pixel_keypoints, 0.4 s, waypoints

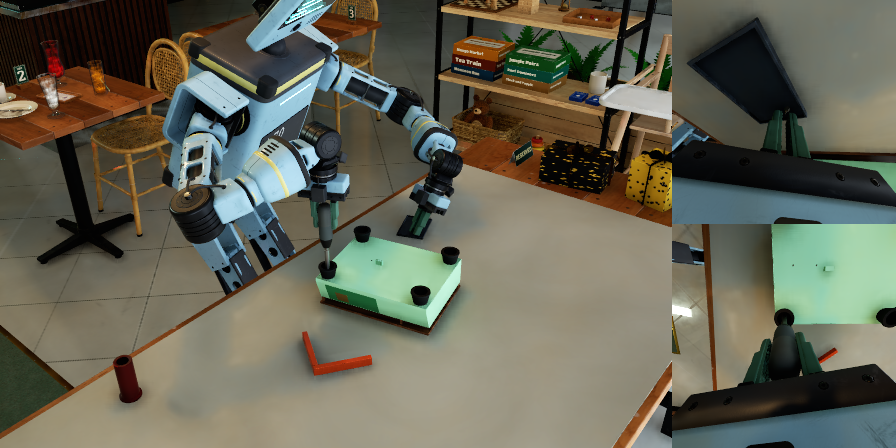R -25 -4 1638, 4 86 51, 96 10 -26, 32. L 229 17 2013, -39 90 21, 54 41 -74, 8. Base. Camera 1060, -4 -86 -51

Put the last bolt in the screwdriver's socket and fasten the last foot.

R486431501484498499492500504 L595453501582513499574505502 B500500500
